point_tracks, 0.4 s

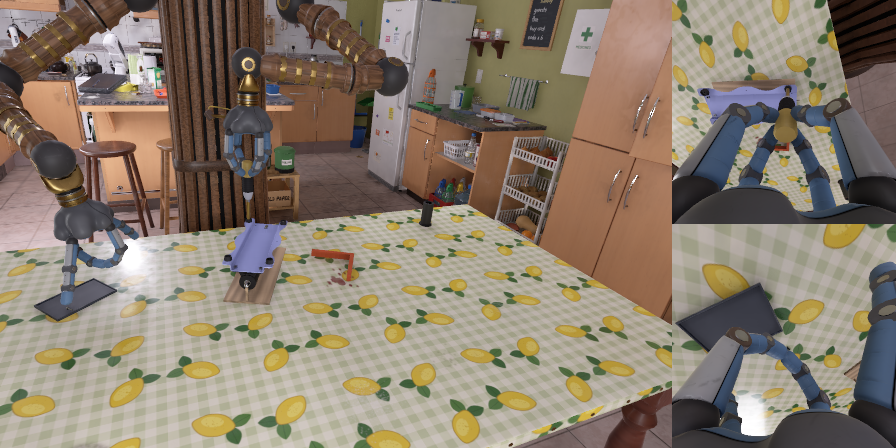R -568 106 1028, 14 87 48, 98 -7 -17, 0, tips 0 -8 162, 135 0 166, 0 8 162, -140 0 163. L -249 -155 1185, -7 92 38, -65 -33 69, 24, tips 0 27 177, 22 -1 178, 0 -16 177, -20 -1 177. Base. Camera 1394, 6 -91 -42
0: (85.1, 223.7, 0.971)
1: (102.1, 266.0, 1.030)
2: (109.4, 265.5, 1.026)
3: (0.000, -0.008, 0.162)
4: (0.135, 0.000, 0.166)
5: (0.000, 0.008, 0.162)
6: (-0.140, 0.000, 0.163)
10: (247.3, 126.1, 1.140)
11: (244.0, 166.8, 1.200)
12: (251.7, 170.5, 1.170)
13: (0.000, 0.027, 0.177)
14: (0.022, -0.001, 0.178)
15: (0.000, -0.016, 0.177)
16: (-0.020, -0.001, 0.177)
base: (0.000, 0.000, 0.000)

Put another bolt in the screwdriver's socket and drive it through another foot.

0: (87.0, 219.3, 0.966)
1: (114.6, 258.4, 1.032)
2: (120.0, 258.0, 1.023)
3: (0.000, -0.008, 0.161)
4: (0.136, 0.000, 0.166)
5: (0.000, 0.007, 0.161)
6: (-0.141, 0.000, 0.163)
10: (247.3, 127.4, 1.142)
11: (245.4, 168.7, 1.197)
12: (250.4, 171.1, 1.177)
13: (-0.003, -0.008, 0.153)
14: (-0.015, 0.011, 0.150)
15: (-0.001, 0.007, 0.163)
16: (0.017, 0.009, 0.151)
